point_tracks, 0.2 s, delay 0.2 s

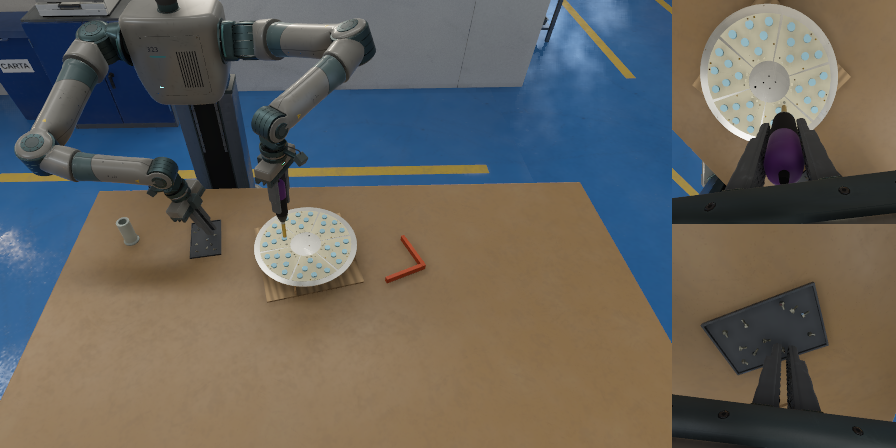R -400 16 1442, 30 61 73, 30 -79 53, 8. L -151 -56 1248, 0 68 74, -43 67 -61, 35. Base. Camera 1109, 0 -67 -74
0: (188.8, 204.0, 1.354)
1: (207.2, 231.7, 1.435)
2: (211.1, 224.7, 1.450)
10: (275.6, 169.1, 1.160)
11: (274.8, 208.9, 1.231)
12: (284.9, 196.1, 1.265)
base: (0.000, 0.000, 0.000)

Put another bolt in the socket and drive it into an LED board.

0: (188.8, 206.7, 1.360)
1: (214.6, 231.5, 1.435)
2: (215.0, 224.7, 1.454)
10: (275.6, 168.8, 1.159)
11: (278.0, 204.5, 1.241)
12: (281.7, 199.9, 1.253)
